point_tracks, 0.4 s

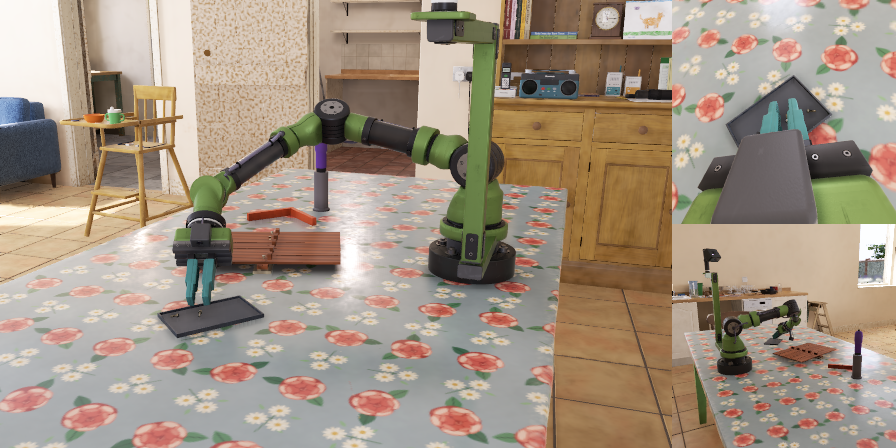R -224 116 1035, 4 79 -62, -100 1 -5, 14. Camera 426, 0 -96 -27
0: (203.9, 235.4, 1.109)
1: (208.2, 293.9, 1.036)
2: (187.0, 294.3, 1.034)

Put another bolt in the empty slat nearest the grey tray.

0: (206.4, 245.3, 1.123)
1: (209.7, 302.0, 1.046)
2: (188.8, 302.3, 1.044)
